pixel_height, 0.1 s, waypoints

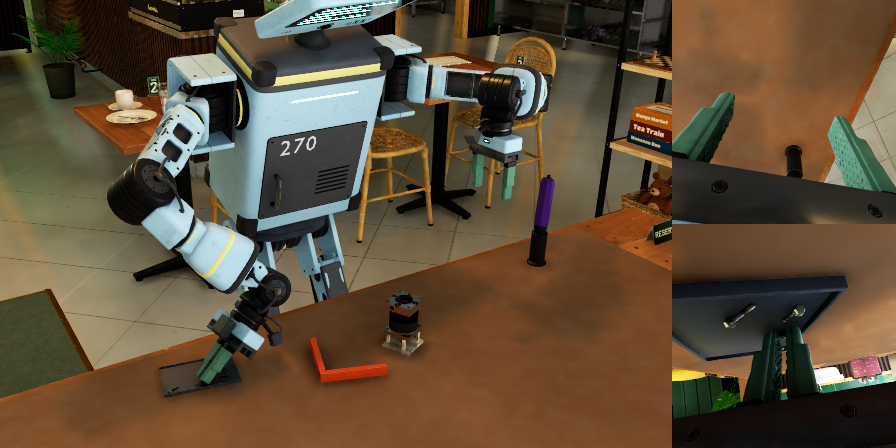R -257 851 1212, -58 67 -47, 63 0 -78, 6. L 330 582 1510, 0 100 0, -52 0 85, 80. Camera 870, 0 40 91, 100 1 0

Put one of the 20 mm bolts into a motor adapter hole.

R205370025500499500498 L491186287500501501500
